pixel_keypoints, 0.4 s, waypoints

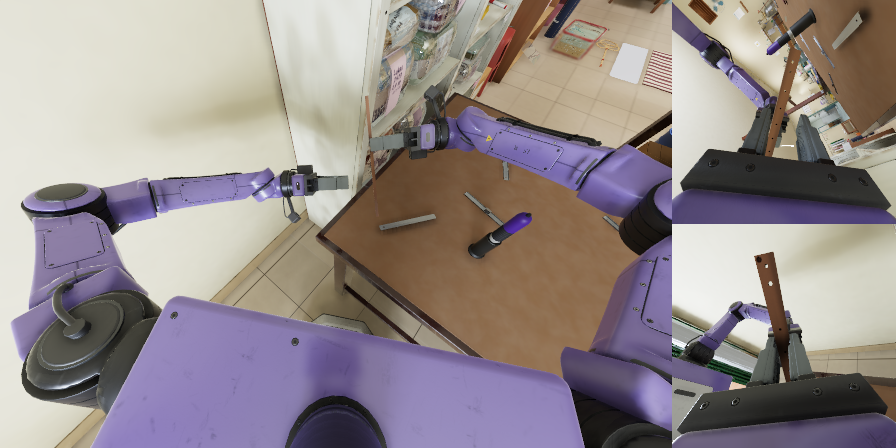R 92 -189 538, -98 10 17, 12 -37 92, 18. L 20 -106 578, 100 -2 -5, 4 -29 96, 38. Base. Camera 640, 0 -48 -88

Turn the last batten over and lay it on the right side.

R590367501537378513537378483 L484437499531427479532431480 B500500500
